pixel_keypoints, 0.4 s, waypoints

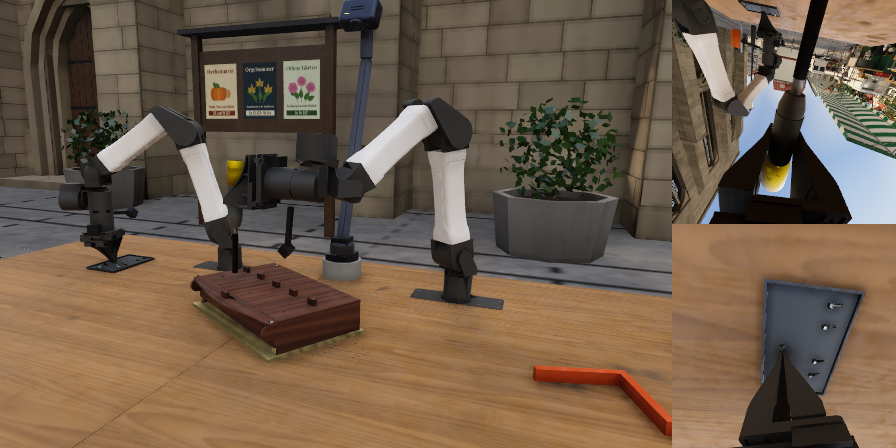R -611 96 1327, -1 98 19, 100 2 -6, 1. L -200 -46 943, -89 -12 43, -44 14 -89, 29. Camera 368, 1 -98 -19

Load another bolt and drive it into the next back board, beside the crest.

R275481497275545495280545496 L449473500390465503404462497
